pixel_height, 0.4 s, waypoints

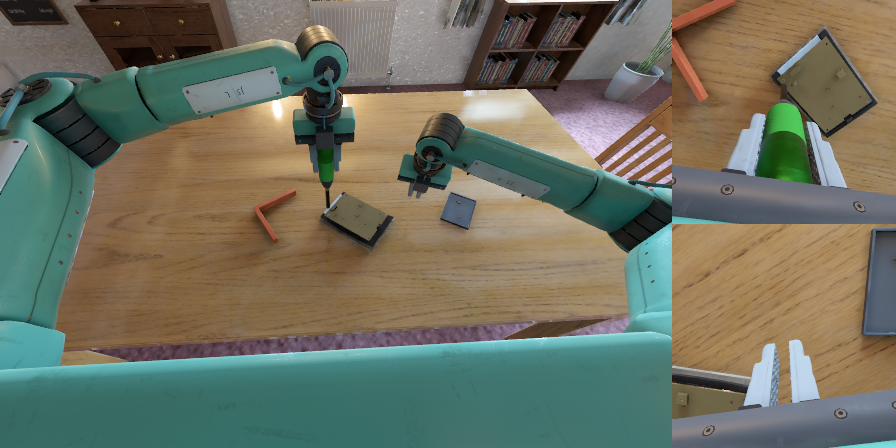R 210 507 468, 6 97 23, 95 1 -30, 11. L -22 380 431, 1 100 0, 100 -1 6, 35. Base. Head -3 54. Camera 582, 0 81 58, 100 0 0

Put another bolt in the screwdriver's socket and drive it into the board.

R431189072487582509500 L325164203500500500465
